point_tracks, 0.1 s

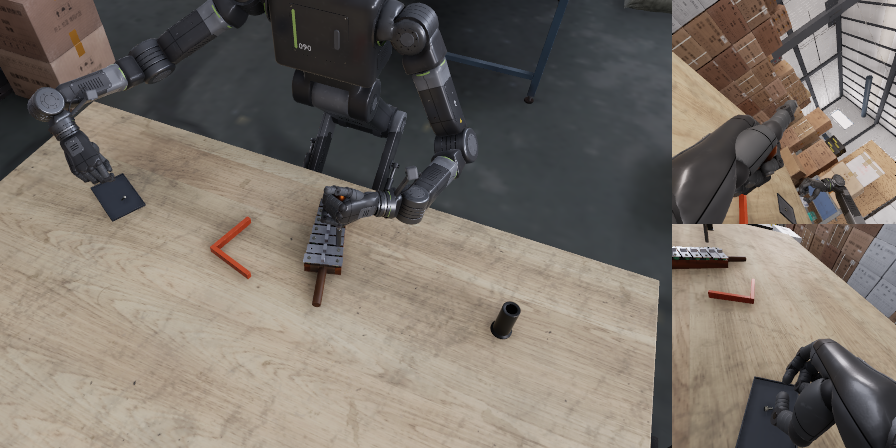R -579 -126 1376, 30 49 82, 43 70 -57, 3, tips 17 34 106, 18 60 108, 7 43 74, -10 40 66, -21 39 59. L -41 -82 1165, -87 -47 17, 46 -61 64, 0, tips 68 -94 79, 22 -33 69, 5 -29 60, -12 -28 58, -29 -50 72. Base. Camera 1083, 1 -64 -77
0: (79.0, 146.1, 1.277)
1: (110.3, 171.3, 1.382)
2: (112.0, 177.1, 1.369)
3: (0.017, 0.034, 0.106)
4: (0.018, 0.060, 0.108)
5: (0.007, 0.043, 0.074)
6: (-0.010, 0.040, 0.066)
7: (-0.021, 0.039, 0.059)
10: (364.1, 211.3, 1.145)
11: (318.3, 183.0, 1.171)
12: (313.9, 188.1, 1.158)
13: (0.068, -0.094, 0.079)
14: (0.022, -0.033, 0.069)
15: (0.005, -0.029, 0.060)
16: (-0.012, -0.028, 0.058)
17: (-0.029, -0.050, 0.072)
base: (0.000, 0.000, 0.000)

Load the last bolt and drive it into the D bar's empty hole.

0: (85.7, 159.8, 1.311)
1: (115.7, 183.2, 1.416)
2: (117.6, 189.0, 1.403)
4: (0.018, 0.061, 0.108)
7: (-0.021, 0.039, 0.060)
10: (364.1, 211.0, 1.144)
11: (318.3, 182.8, 1.171)
12: (314.0, 188.0, 1.158)
13: (0.064, -0.096, 0.080)
14: (0.022, -0.035, 0.064)
15: (0.005, -0.033, 0.058)
16: (-0.012, -0.030, 0.054)
